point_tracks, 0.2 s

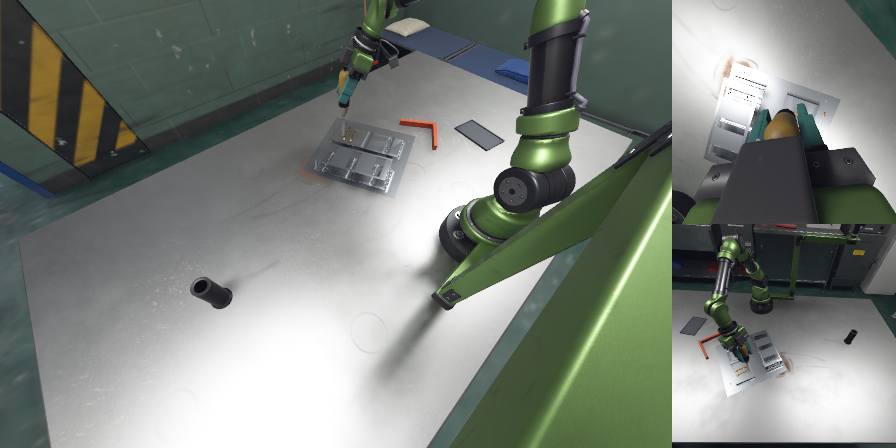R 19 -383 660, -41 51 76, -12 -86 50, 37. Camera 531, 0 -52 -85
0: (361.7, 48.4, 0.569)
1: (342.8, 98.7, 0.646)
2: (340.2, 87.7, 0.675)

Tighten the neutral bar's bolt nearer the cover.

0: (361.5, 50.2, 0.563)
1: (340.2, 97.3, 0.649)
2: (342.3, 88.3, 0.673)
